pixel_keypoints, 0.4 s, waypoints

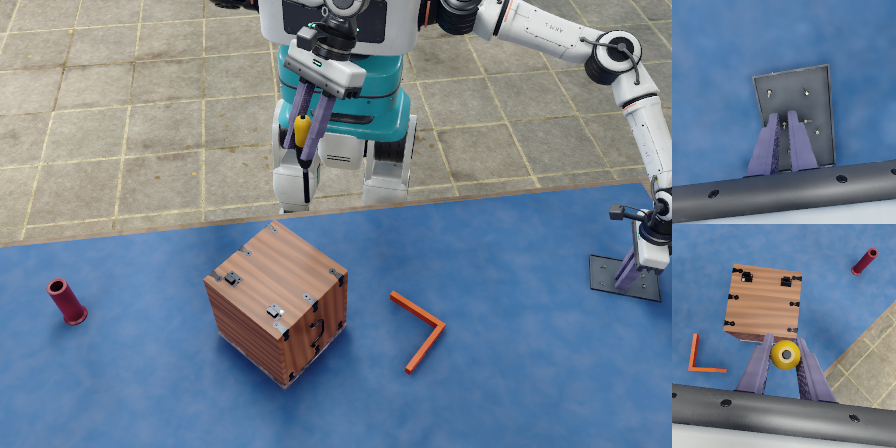R -62 -132 1009, -31 82 48, -74 -52 42, 30. L 627 123 1290, -1 63 78, 24 -75 61, 12. Base. Camera 1091, 1 -63 -78

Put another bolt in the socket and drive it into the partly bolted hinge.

R484285499468387506459379493 L814530489791572488791586491 B500500500
